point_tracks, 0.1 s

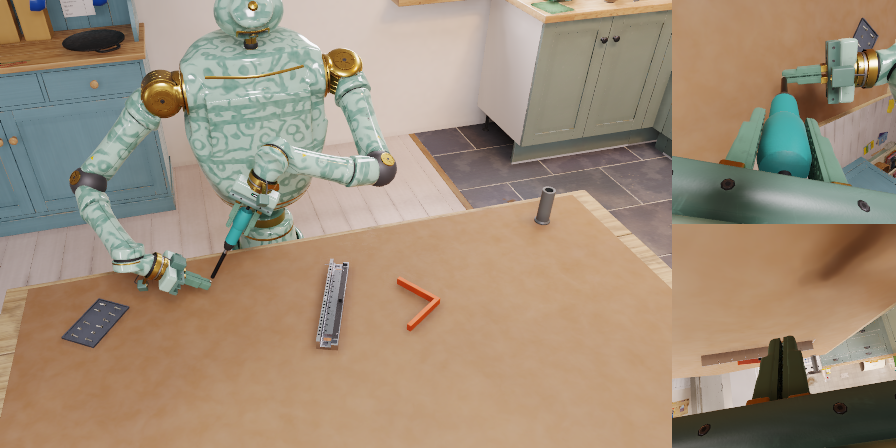R -340 156 1557, 78 36 52, -26 -57 78, 1. L -240 5 1479, -47 78 42, -88 -44 -17, 37. Base. Camera 1108, -1 -80 -60
0: (161.3, 268.1, 1.494)
1: (204.5, 285.6, 1.548)
2: (203.8, 280.2, 1.565)
10: (257.9, 185.9, 1.428)
11: (227.2, 219.9, 1.474)
12: (248.3, 230.0, 1.484)
base: (0.000, 0.000, 0.000)

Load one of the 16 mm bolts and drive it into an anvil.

0: (161.3, 268.0, 1.495)
1: (204.4, 285.3, 1.549)
2: (203.7, 280.3, 1.565)
10: (259.4, 183.7, 1.424)
11: (230.4, 218.7, 1.470)
12: (247.8, 227.1, 1.479)
